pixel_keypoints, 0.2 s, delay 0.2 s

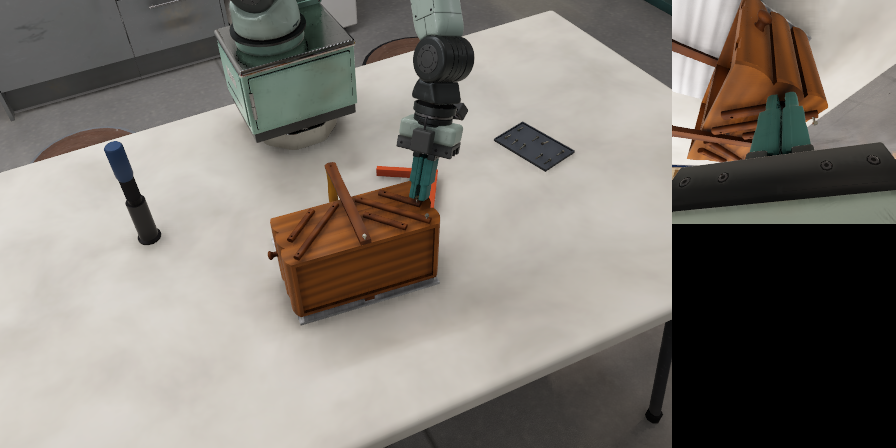R 145 -56 1100, -12 92 38, 88 27 -39, 6. Camera 920, -8 -71 -70

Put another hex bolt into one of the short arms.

R595351503578450502588454504
